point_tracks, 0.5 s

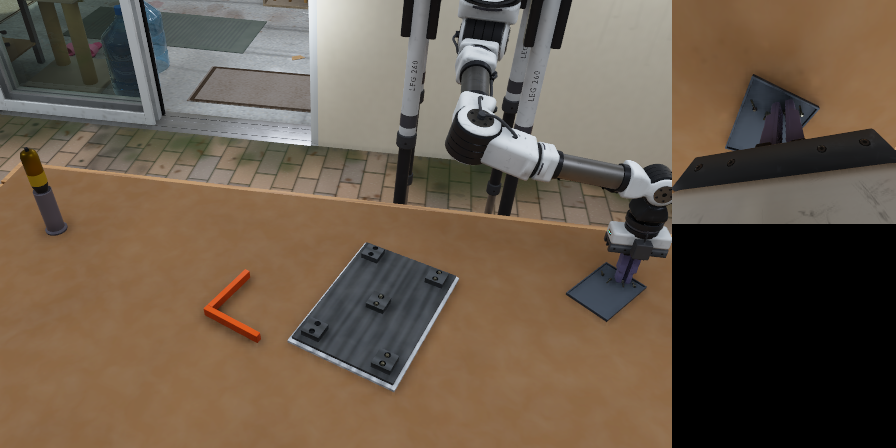R 607 110 1269, -2 82 57, 99 11 -12, 7. Base. Camera 1671, 1 -77 -64
0: (640.1, 228.7, 1.201)
1: (616.0, 274.4, 1.271)
2: (629.1, 275.9, 1.268)
base: (0.000, 0.000, 0.000)

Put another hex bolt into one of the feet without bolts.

0: (637.6, 222.8, 1.190)
1: (615.8, 269.8, 1.259)
2: (625.9, 271.0, 1.256)
